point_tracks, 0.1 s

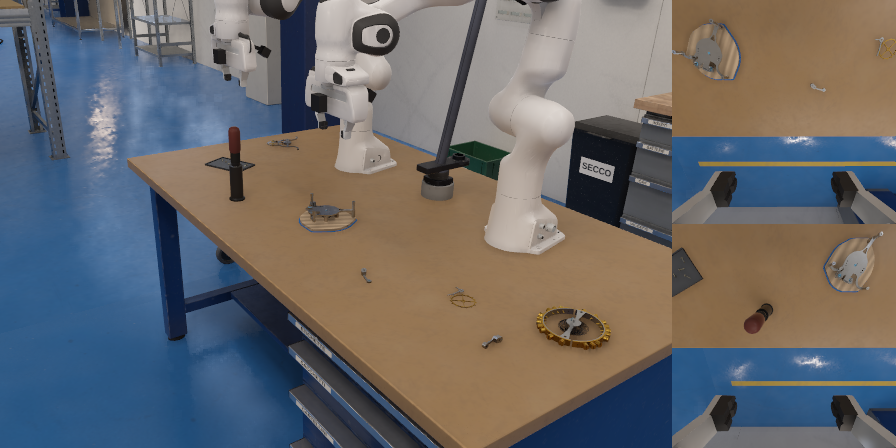R -275 -394 1721, -2 92 40, 56 34 -76, 80. L -4 -216 1431, -2 92 40, 56 34 -76, 80. Camera 713, 2 -92 -40
0: (231.7, 32.2, 1.673)
1: (226.0, 74.9, 1.759)
2: (242.1, 81.1, 1.683)
10: (334.1, 73.7, 1.383)
11: (345.8, 132.6, 1.393)
12: (321.2, 122.4, 1.469)

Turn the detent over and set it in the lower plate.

10: (334.9, 74.8, 1.382)
11: (346.4, 133.7, 1.392)
12: (322.1, 123.4, 1.468)
